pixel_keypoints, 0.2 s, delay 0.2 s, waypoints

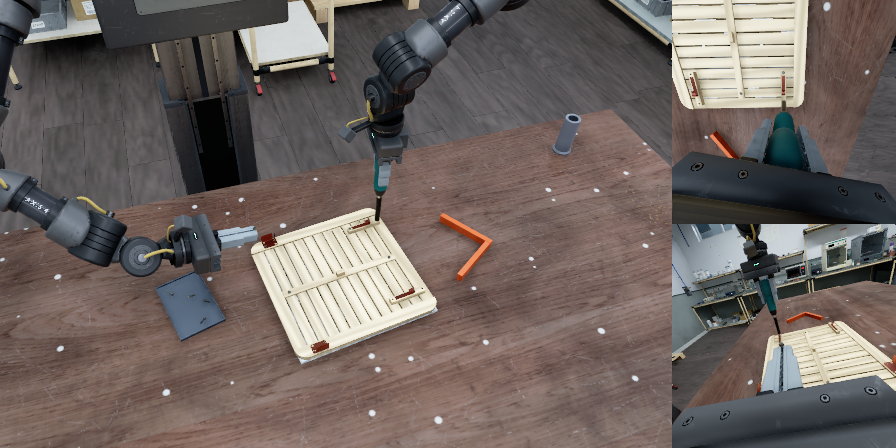R -168 20 1132, 90 -18 39, 40 68 -61, 2. L 95 -107 1224, -1 67 74, -17 -73 66, 34. Base. Camera 1007, 1 -67 -74

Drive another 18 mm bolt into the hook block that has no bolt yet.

R353532499412507502417522498 L548358503542421494545431512 B500500500
